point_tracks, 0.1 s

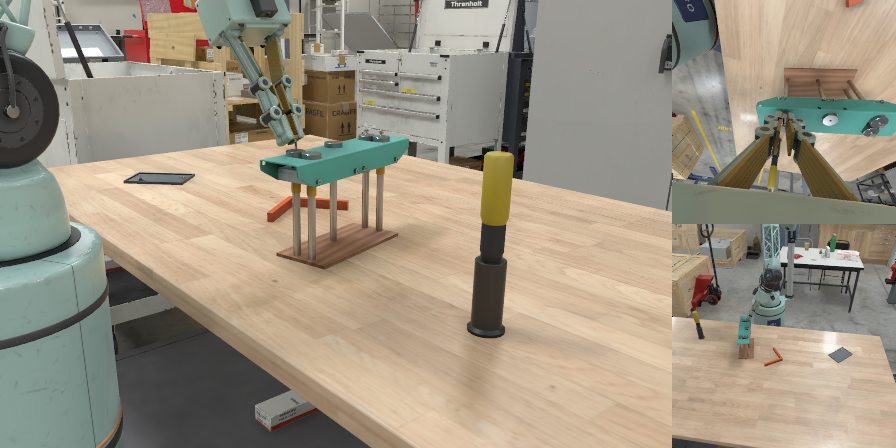R -78 -150 1020, 35 93 -8, 70 -21 68, 8. Base. Camera 371, 0 -96 -30
0: (260.1, 58.5, 1.030)
1: (279.0, 129.0, 1.011)
2: (292.4, 127.1, 1.030)
base: (0.000, 0.000, 0.000)

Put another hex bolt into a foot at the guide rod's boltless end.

0: (260.1, 59.7, 1.030)
1: (281.0, 130.0, 1.014)
2: (290.6, 128.6, 1.028)
